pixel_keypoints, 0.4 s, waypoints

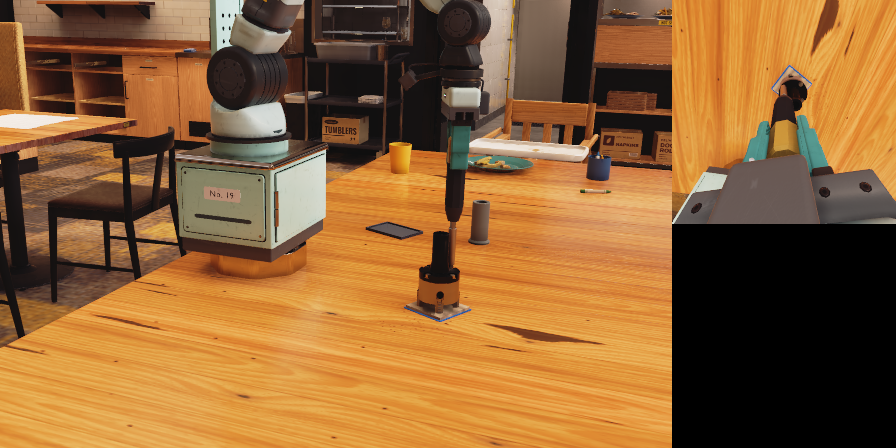R 204 -108 1281, -1 96 27, 1 27 -96, 30. Camera 498, 1 -96 -27

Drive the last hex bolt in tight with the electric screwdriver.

R623303502618408490619412513
